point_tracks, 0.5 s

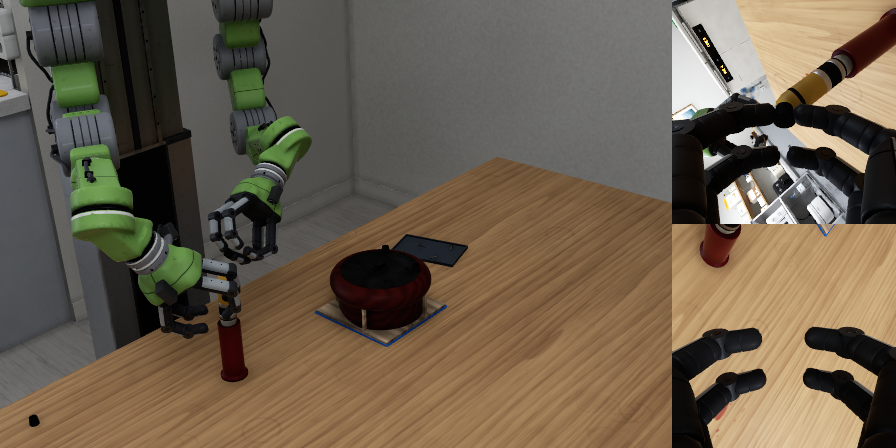R -175 137 1290, 53 60 60, 84 -46 -28, 30, tips 19 -23 131, 18 23 131, -18 23 131, -18 -23 131. L -171 52 1444, -32 80 -52, 63 58 51, 11, tips 18 13 131, 18 -13 130, -18 -10 129, -18 10 129. Base. Camera 883, -4 -90 -43
0: (165.9, 269.4, 1.218)
1: (204.6, 322.0, 1.297)
2: (231.4, 307.5, 1.283)
3: (0.019, -0.023, 0.131)
4: (0.018, 0.023, 0.131)
5: (-0.018, 0.023, 0.131)
6: (-0.018, -0.023, 0.131)
10: (258.7, 197.8, 1.506)
11: (239.1, 259.1, 1.452)
12: (226.3, 248.7, 1.436)
13: (0.018, 0.013, 0.131)
14: (0.018, -0.013, 0.130)
15: (-0.018, -0.010, 0.129)
16: (-0.018, 0.010, 0.129)
base: (0.000, 0.000, 0.000)

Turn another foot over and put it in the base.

0: (217.9, 269.1, 1.283)
1: (261.5, 292.5, 1.383)
2: (284.6, 288.0, 1.353)
4: (0.018, 0.022, 0.130)
5: (-0.018, 0.022, 0.131)
6: (-0.018, -0.022, 0.131)
10: (329.4, 206.2, 1.535)
11: (302.7, 252.4, 1.457)
12: (298.7, 243.0, 1.447)
13: (0.018, 0.011, 0.129)
14: (0.018, -0.010, 0.129)
